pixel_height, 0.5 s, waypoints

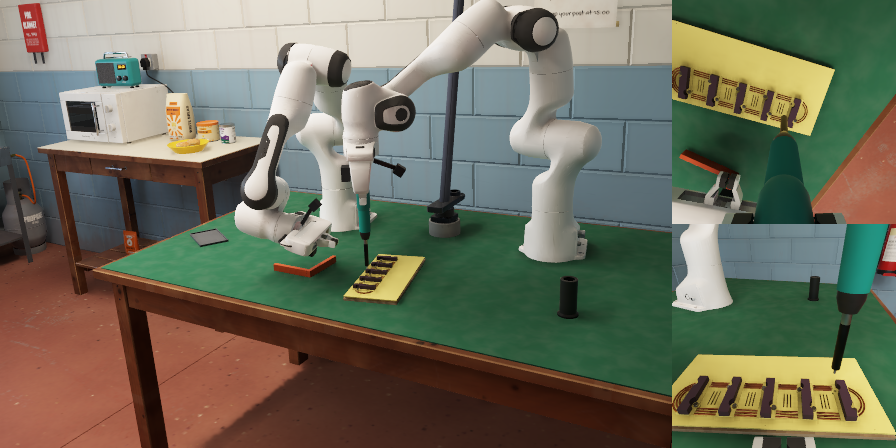R -51 620 1778, 92 24 -30, -31 0 -95, 3. L 38 471 1682, -1 100 0, -7 0 -100, 34. Camera 729, -2 30 95, 100 7 0

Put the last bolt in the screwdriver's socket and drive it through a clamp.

R332242108500500500503 L366214215500500500467
